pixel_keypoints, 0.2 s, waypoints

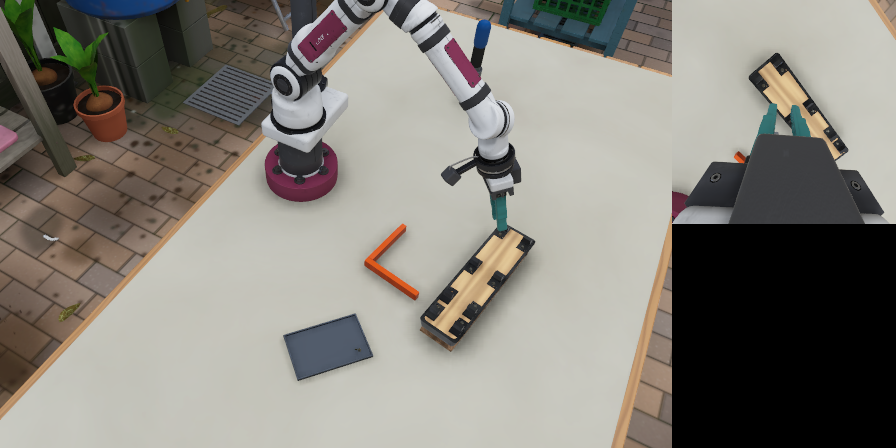R 314 -10 1120, 25 66 71, 11 71 -70, 20. Camera 1764, 1 -63 -78

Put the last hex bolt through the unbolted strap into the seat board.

R647451482646508483650531482
